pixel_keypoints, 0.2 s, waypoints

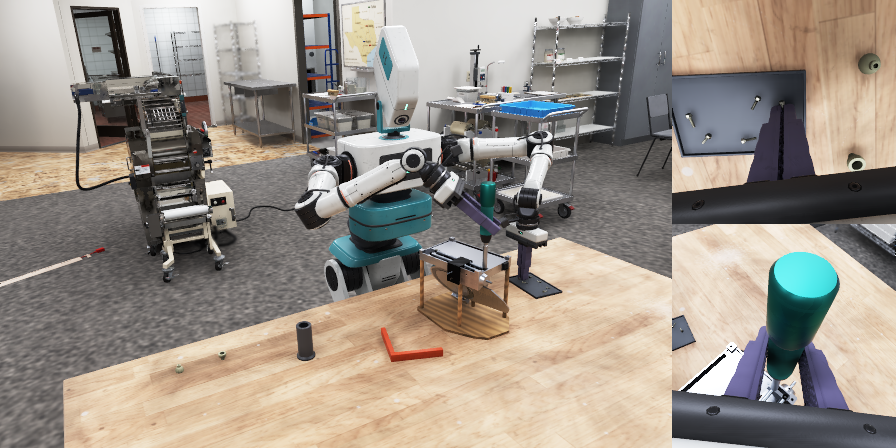R 392 5 1297, 77 64 -2, -31 33 -89, 30. L 599 164 1672, 5 94 34, -42 -29 86, 2. Base. Camera 768, -5 -94 -34

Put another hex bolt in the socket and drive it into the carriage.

R619461502656505492655509513 L687523500683574497686576502 B500500500
